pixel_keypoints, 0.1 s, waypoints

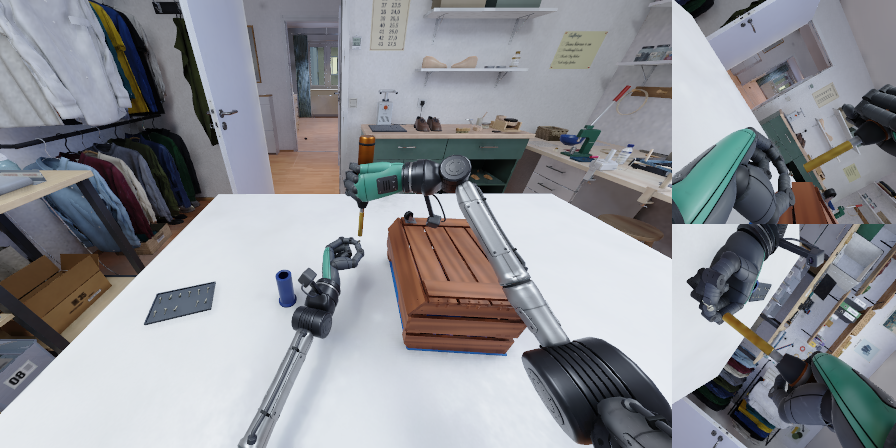R 31 -101 532, -50 -35 79, -84 41 -35, 0, tips 35 63 103, 20 37 68, 5 35 69, -9 32 65, -22 30 62. L 62 49 572, 85 -43 31, 50 47 -72, 0, tips 18 -39 106, 19 -52 108, 6 -45 64, -10 -42 58, -22 -41 52. Base. Head 0 23. Camera 1265, 0 -84 -55

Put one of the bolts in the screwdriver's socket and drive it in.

R545451496516432498509436498t499502499i500509486m499511490r498510486l499511485 L483559490526527491521521491t500496498i500503499m500500500r501501501l500500500 B500500500 E504501
